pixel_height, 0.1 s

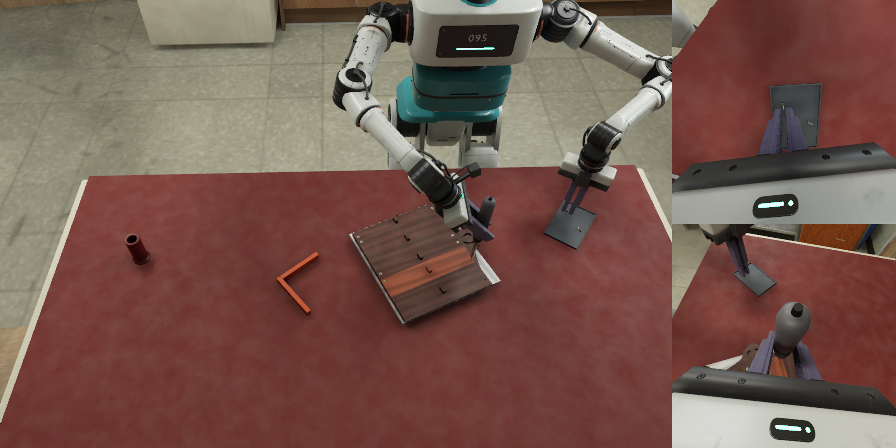R 346 1070 804, 65 76 1, 1 1 -100, 31. L 631 1200 976, -2 100 -4, 85 0 -52, 9. Base. Camera 1235, -1 79 61, 100 2 0

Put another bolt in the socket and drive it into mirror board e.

R485228166500500500469 L568207035499500500501 B500500500
